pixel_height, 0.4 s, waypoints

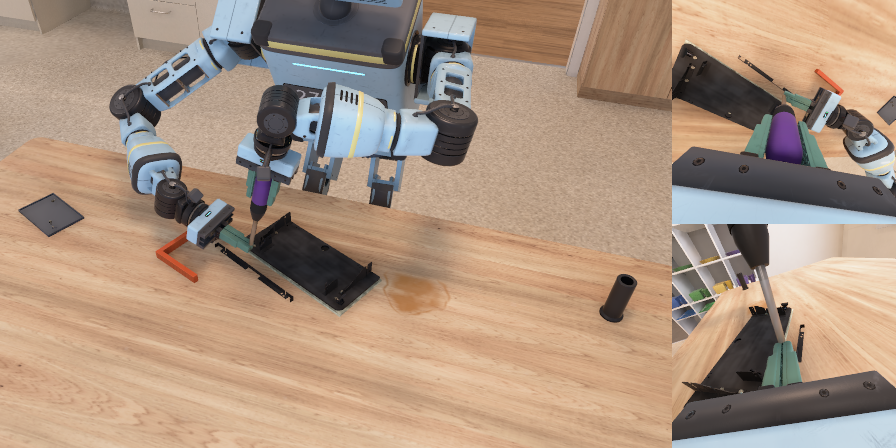R -185 871 951, 86 27 -44, -46 1 -89, 1. L -140 713 929, -22 97 11, -92 -25 29, 34. Base. Camera 942, 1 65 76, 100 -1 0

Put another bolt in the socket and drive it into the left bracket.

R246244073499500498499 L260193231500500500491
